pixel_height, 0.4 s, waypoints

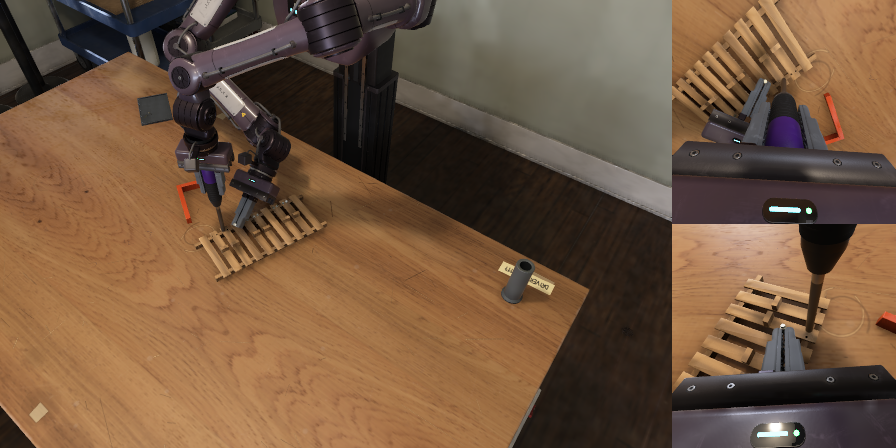R -233 920 821, -41 58 -71, -87 0 50, 2. L -273 795 815, 0 100 0, -99 0 12, 31. Base. Camera 964, 1 75 66, 100 -1 0

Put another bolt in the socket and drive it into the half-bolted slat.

R231231034499499500498 L212188166500500499469 B500500500
